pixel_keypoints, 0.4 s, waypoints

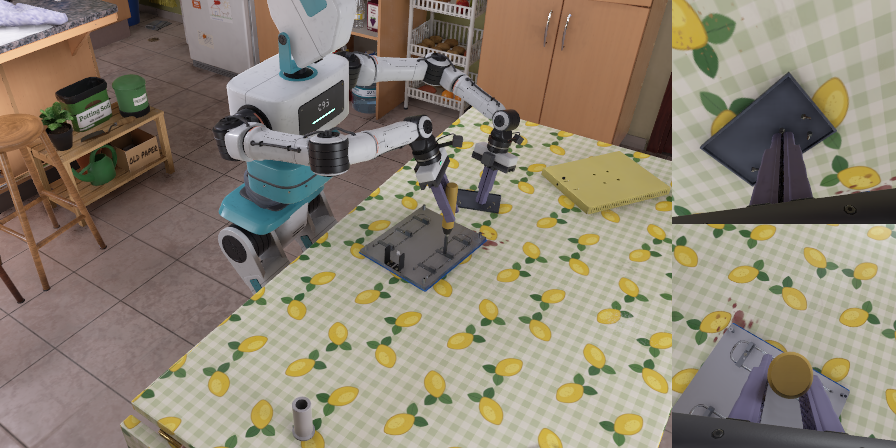R 306 -29 1667, 41 81 42, -37 57 -73, 31. L 452 -77 1952, -17 87 46, 67 45 -60, 2. Base. Camera 1153, -2 -79 -61

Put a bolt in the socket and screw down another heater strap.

R598429502614481495612488509 L655405496645459498643456495 B500500500
